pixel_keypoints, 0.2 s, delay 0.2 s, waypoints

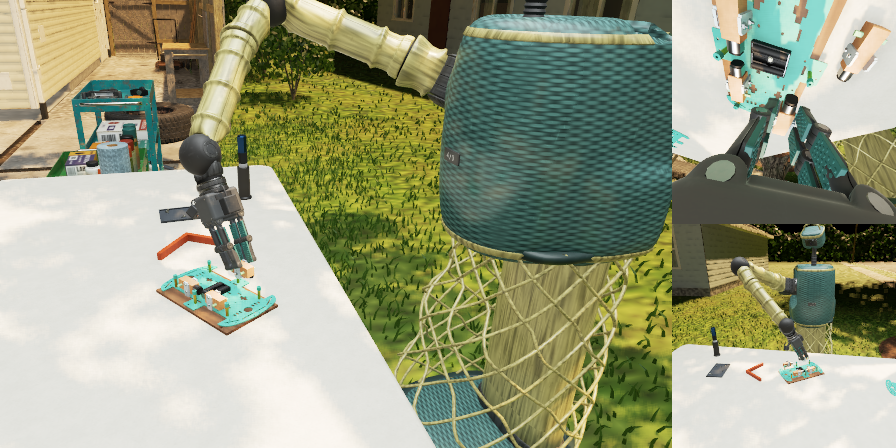R -207 72 1084, 33 94 8, 65 -29 70, 25. Base. Camera 599, 3 -92 -40

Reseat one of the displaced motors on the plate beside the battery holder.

R383473502396555506409548499 B500500500
